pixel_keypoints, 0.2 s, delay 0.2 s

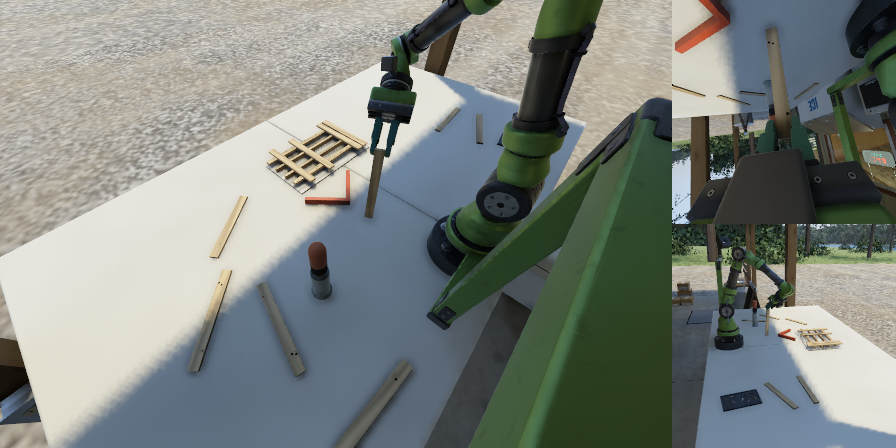R 99 -165 529, -23 97 3, 96 23 -18, 22. Camera 1297, 0 -59 -80

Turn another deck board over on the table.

R547316568535392564544394573
